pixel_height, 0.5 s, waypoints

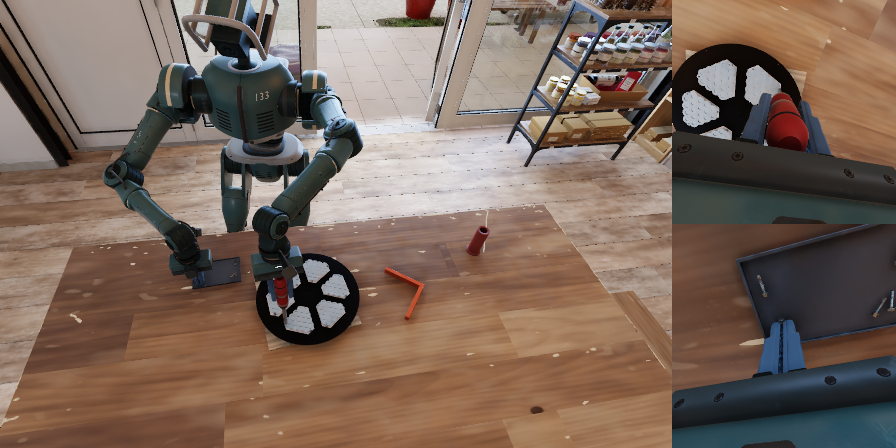R -386 968 602, 0 100 0, 98 0 22, 2. L -102 774 447, 6 97 -25, -96 -1 -26, 30. Base. Camera 983, 3 75 66, 100 -4 0

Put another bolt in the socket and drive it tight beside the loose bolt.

R197274041502506496498 L275282236500506500470 B500500500
